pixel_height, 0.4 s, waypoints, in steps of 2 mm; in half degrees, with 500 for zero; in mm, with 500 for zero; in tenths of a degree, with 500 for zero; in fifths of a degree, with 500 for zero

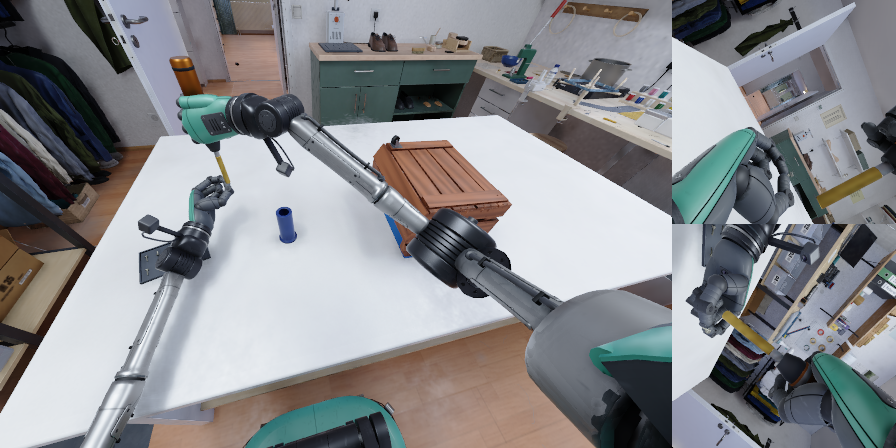R -262 204 470, -51 14 85, -84 15 -52, 0, tips 35 63 103, 20 37 68, 5 36 69, -9 32 64, -22 30 62. L -251 352 459, 68 -25 69, 71 -2 -71, 0, tips 17 -39 106, 20 -51 108, 7 -44 64, -10 -42 58, -21 -41 52. Base. Head -14 37. Camera 1243, 3 74 67, 100 -4 0

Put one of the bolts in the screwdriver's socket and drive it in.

R189121516500504500500t499502499i500509487m500511490r499511488l500511486 L220193442496473505500t501497498i500503498m500500501r500500500l500500500 B500500500
